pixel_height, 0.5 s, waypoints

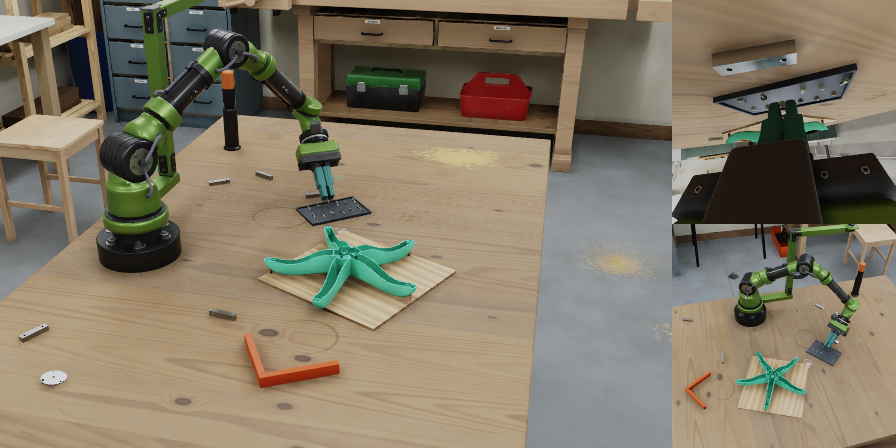R -25 775 1763, 22 71 -67, 95 0 31, 6. Camera 809, 0 44 90, 100 1 0

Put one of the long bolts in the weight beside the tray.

R325184051532501510494
